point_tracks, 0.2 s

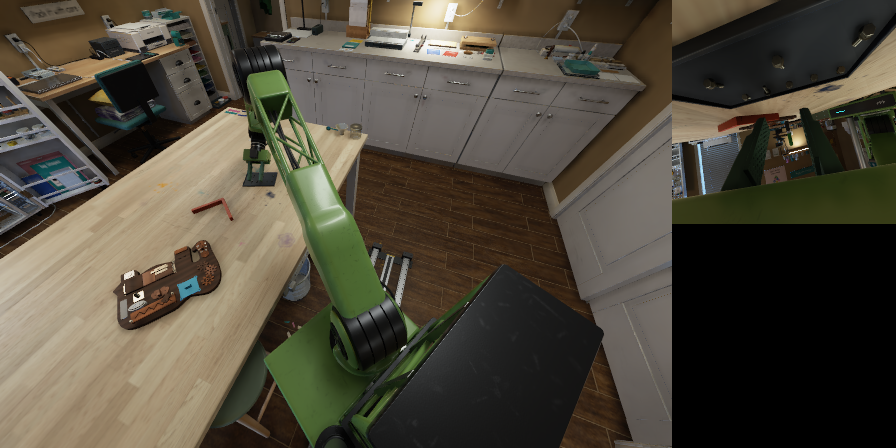R -366 -195 1021, -6 99 -11, 100 5 -4, 40. Base. Camera 710, 0 -63 -78
0: (256.2, 154.3, 1.034)
1: (247.2, 179.5, 1.022)
2: (260.3, 180.1, 1.020)
base: (0.000, 0.000, 0.000)

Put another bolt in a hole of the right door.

0: (260.3, 154.8, 1.063)
1: (251.3, 178.4, 1.035)
2: (264.4, 178.5, 1.034)
